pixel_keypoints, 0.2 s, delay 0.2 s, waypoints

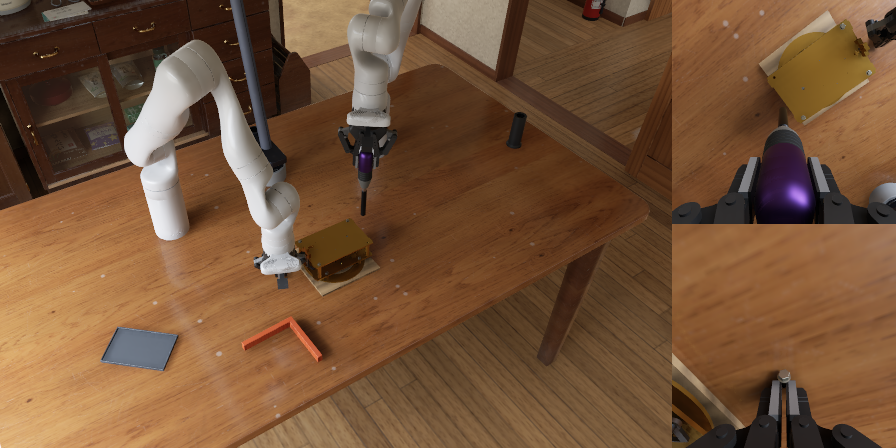R -138 118 1568, -4 51 86, -99 10 -11, 3. L 70 -152 1461, -2 73 69, -100 -6 4, 34. Camera 1194, 0 -72 -69

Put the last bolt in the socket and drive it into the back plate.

R441528492447562492441563493 L532335499524400498533401499
